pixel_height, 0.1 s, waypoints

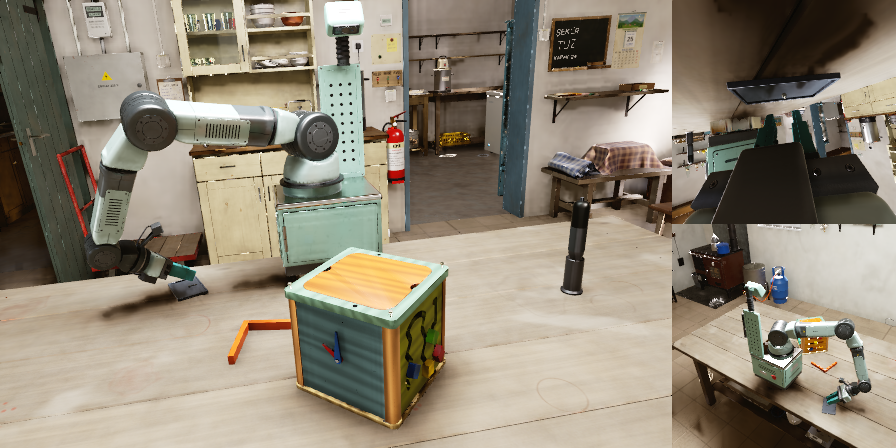R -423 489 1090, 60 57 56, -69 2 72, 24. Camera 536, -2 33 95, 100 6 0

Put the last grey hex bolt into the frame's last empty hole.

R187276035503502499500
